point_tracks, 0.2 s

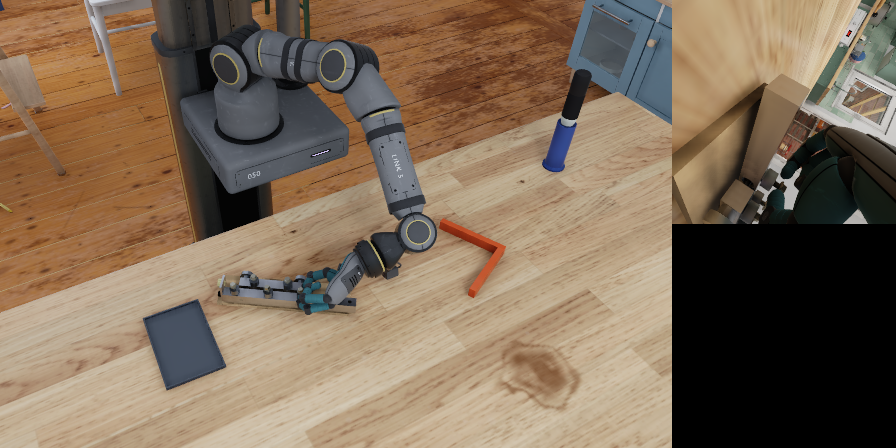R -63 112 1036, -90 8 42, -26 67 -69, 7, tips 15 26 91, 15 53 92, 5 37 62. Base. Camera 846, 1 -72 -70
0: (363.8, 287.5, 0.985)
1: (300.0, 284.0, 1.045)
2: (295.2, 295.8, 1.026)
3: (0.015, 0.026, 0.091)
4: (0.015, 0.053, 0.092)
5: (0.005, 0.037, 0.062)
base: (0.000, 0.000, 0.000)

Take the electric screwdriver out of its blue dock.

0: (364.2, 286.8, 0.984)
1: (300.4, 283.1, 1.044)
2: (295.4, 295.2, 1.025)
3: (0.015, 0.025, 0.090)
4: (0.015, 0.053, 0.091)
